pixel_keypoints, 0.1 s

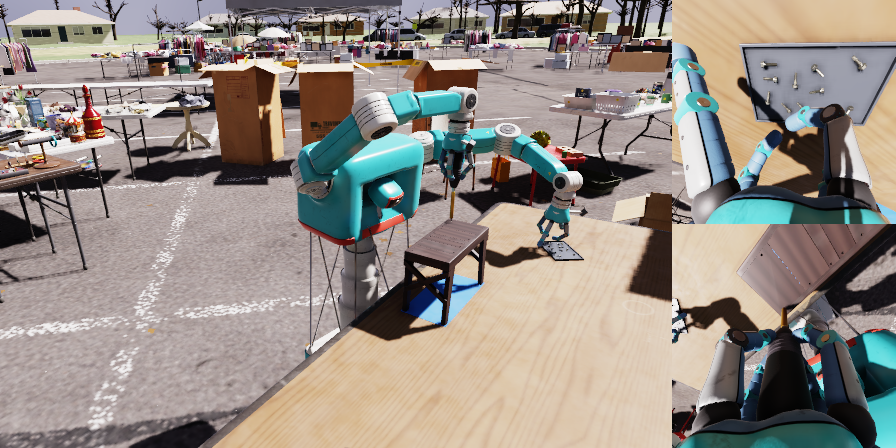R 347 -143 1360, 2 93 37, -81 -20 54, 27, tips 0 -20 122, 20 0 123, 0 20 122, -20 0 122. L 754 50 1640, -6 89 45, 70 36 -62, 11, tips 0 12 111, 96 0 109, 0 -12 111, -90 0 114. Base. Camera 722, -2 -93 -38

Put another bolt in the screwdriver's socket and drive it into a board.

R620366501623428504611426498t501523487i466496477m507469479r526496484 L718478506714526505708523502t500500500i500500500m500500500r496500496
